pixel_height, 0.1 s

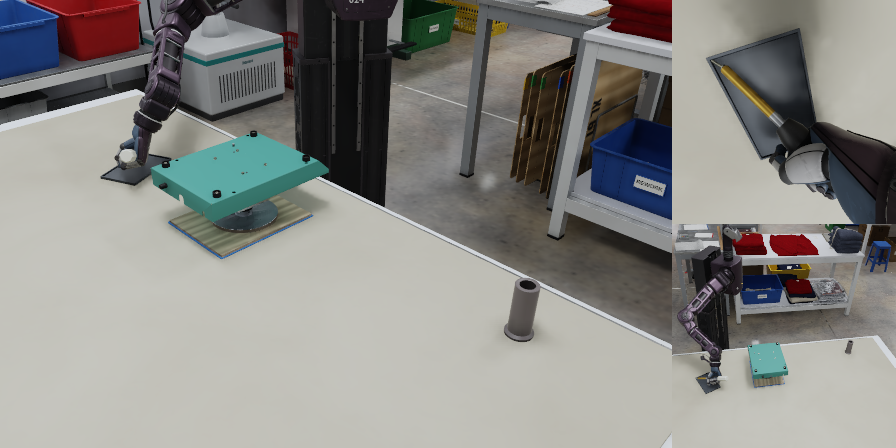R -511 663 1372, -91 33 -24, 38 90 -21, 0, tips 30 54 86, 17 31 58, 5 30 58, -8 26 54, -18 26 51. Base. Camera 705, 0 51 86, 100 -1 0

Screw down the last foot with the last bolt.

R114162041500493500500t499503499i501508491m500510492r499510490l500508487 B500500500
